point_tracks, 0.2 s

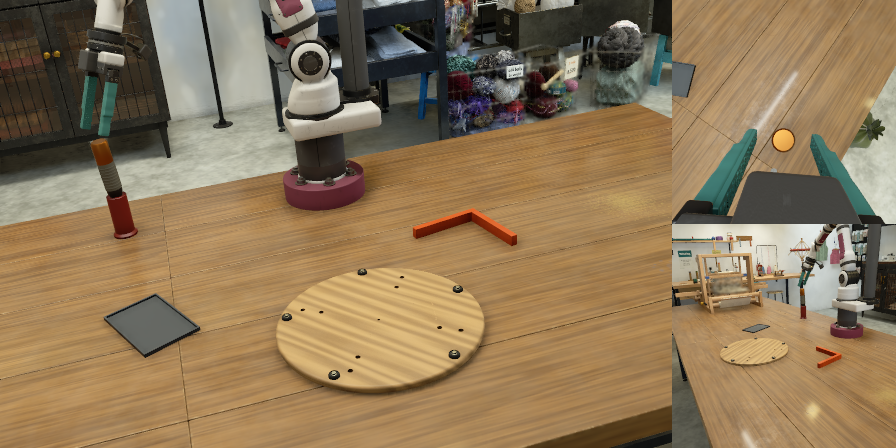R -451 -183 1372, -19 96 18, -69 -26 68, 62. Camera 634, -10 -89 -45
0: (102.8, 60.6, 1.350)
1: (104.5, 128.9, 1.344)
2: (84.0, 121.3, 1.400)

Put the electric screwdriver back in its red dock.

0: (102.5, 59.5, 1.349)
1: (104.2, 127.9, 1.343)
2: (83.7, 120.3, 1.399)
